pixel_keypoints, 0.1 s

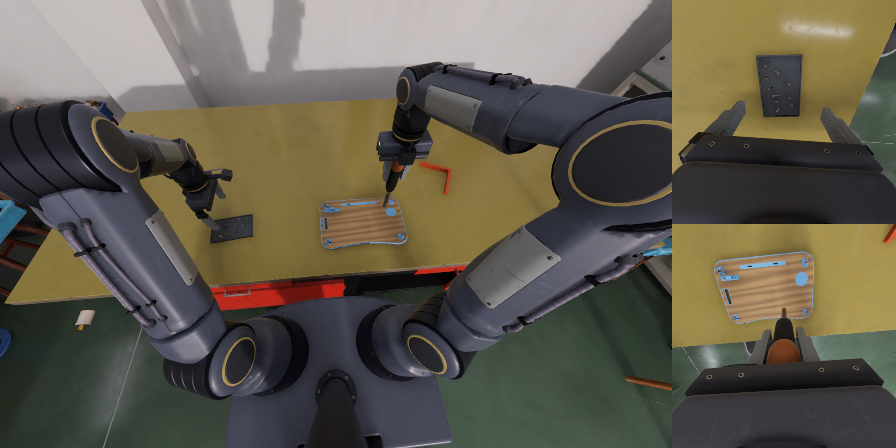R 153 -129 590, 0 51 86, 100 -8 4, 34. L -373 -43 710, 0 51 86, 9 85 -51, 110. Base. Camera 718, 0 -51 -86

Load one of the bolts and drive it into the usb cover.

R552368497534427497551425497 L362441500 B500500500
